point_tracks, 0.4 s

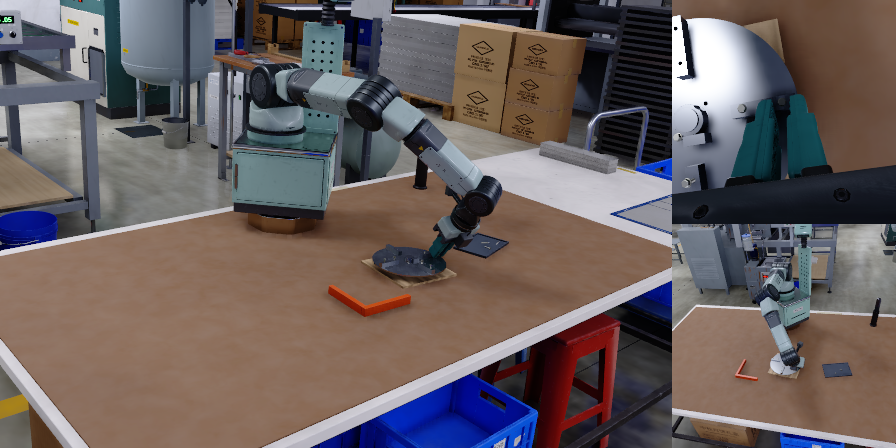R 254 66 1884, -37 58 73, 83 -14 53, 12. Camera 739, 7 -94 -35
0: (460.3, 221.3, 1.797)
1: (432.0, 250.4, 1.875)
2: (441.9, 248.3, 1.893)

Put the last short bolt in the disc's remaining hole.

0: (458.6, 216.4, 1.798)
1: (430.4, 245.6, 1.877)
2: (440.3, 243.6, 1.894)
